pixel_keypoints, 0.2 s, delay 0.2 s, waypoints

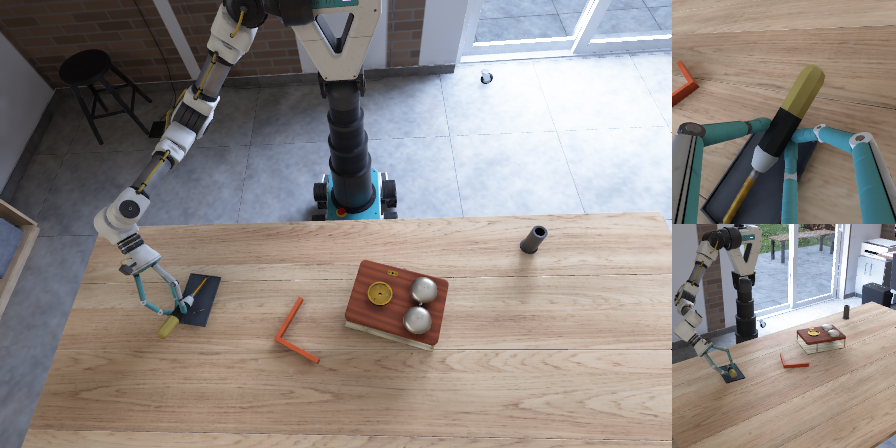R -428 238 1065, 49 85 20, -75 30 59, 19, tips 0 -23 198, 4 12 195, -4 12 195. Base. Camera 1808, -9 -49 -86

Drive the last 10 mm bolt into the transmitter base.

R317562512341622504332621512t500532489i480478486m520478487 B500499500
